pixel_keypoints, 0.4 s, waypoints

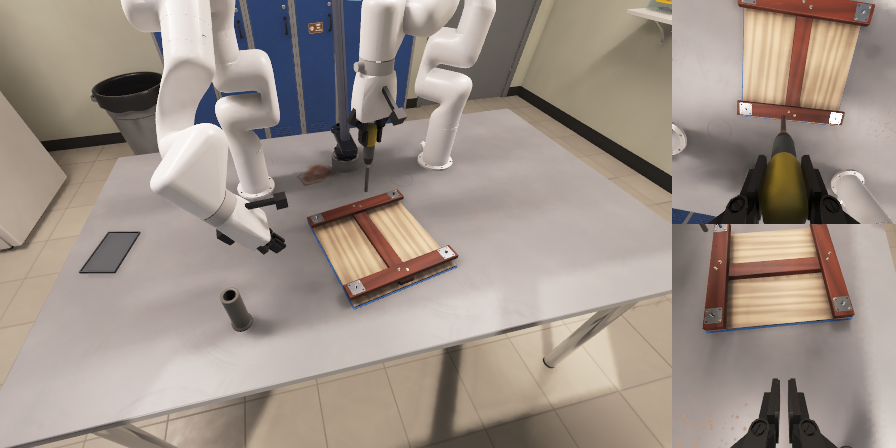R -144 42 712, 53 47 71, 31 67 -67, 8. L 87 -228 772, 0 71 70, -86 35 -36, 34. Camera 658, -2 -71 -71

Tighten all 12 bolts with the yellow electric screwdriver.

R398489500437517503439534497 L562279510552354518559351502
